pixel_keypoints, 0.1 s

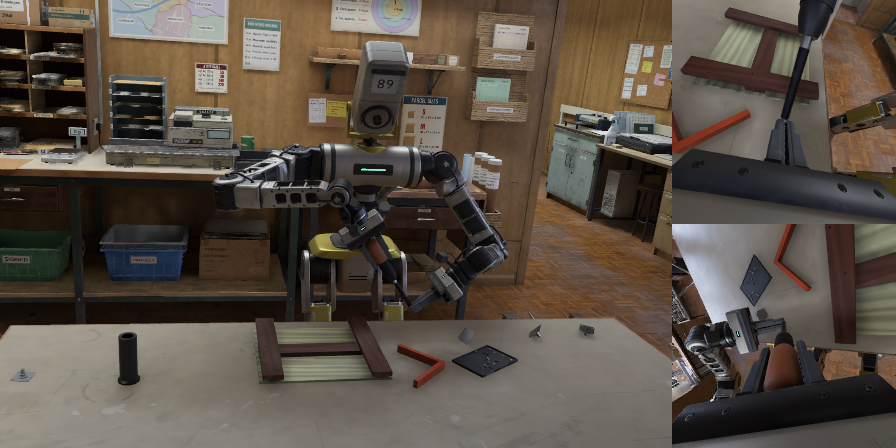R 116 92 1620, 51 80 30, -84 54 0, 35. L 210 220 1672, -80 59 7, -13 -29 95, 2. Base. Camera 1515, 6 -96 -28

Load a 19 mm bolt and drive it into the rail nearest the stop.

R522498502552547502537560502 L614583501575618496577622501 B500500500
